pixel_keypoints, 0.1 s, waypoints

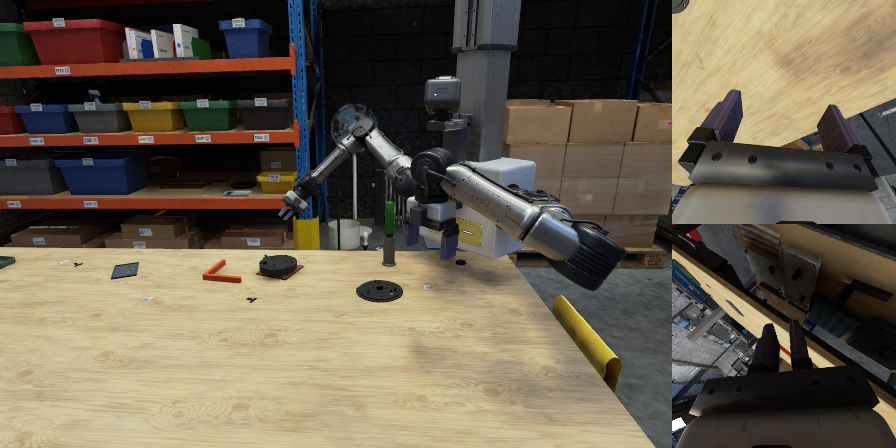R -222 -34 1795, -61 78 -16, 74 63 23, 16. L 203 47 923, 3 95 31, 58 24 -78, 94. Base. Camera 583, -3 -95 -31

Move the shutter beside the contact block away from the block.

R448467463424490475428498461 L594451500 B500500500
